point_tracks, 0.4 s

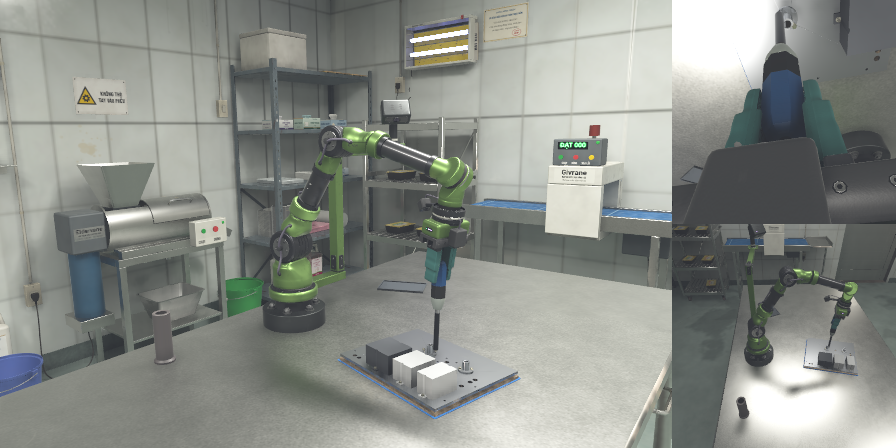R 219 108 1082, -9 95 30, -82 10 -56, 30. Camera 1259, -2 -98 -18
0: (445.8, 220.4, 1.046)
1: (445.0, 271.6, 1.096)
2: (428.5, 275.2, 1.068)

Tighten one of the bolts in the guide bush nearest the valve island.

0: (445.3, 223.8, 1.047)
1: (439.6, 275.9, 1.089)
2: (433.0, 277.3, 1.078)
